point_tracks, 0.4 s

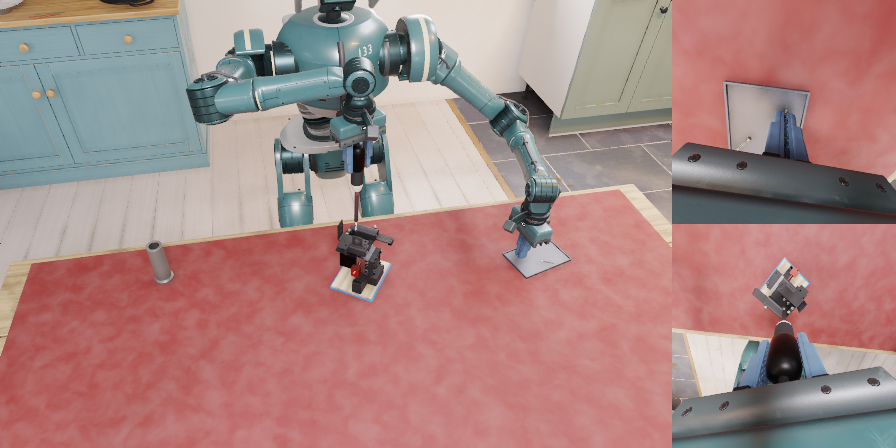R 47 -132 1186, 1 73 68, -87 34 -36, 34. L 484 74 1409, 0 74 67, -33 -64 70, 3. Base. Camera 1029, -1 -74 -68
0: (357.4, 115.7, 1.105)
1: (366.8, 159.4, 1.196)
2: (345.7, 166.9, 1.177)
10: (531.8, 216.9, 1.328)
11: (517.9, 248.3, 1.417)
12: (522.8, 254.1, 1.401)
base: (0.000, 0.000, 0.000)

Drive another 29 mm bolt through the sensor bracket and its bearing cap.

0: (357.5, 114.5, 1.102)
1: (360.4, 160.7, 1.187)
2: (352.6, 163.5, 1.180)
10: (531.8, 216.8, 1.328)
11: (517.5, 247.9, 1.418)
12: (523.1, 254.4, 1.400)
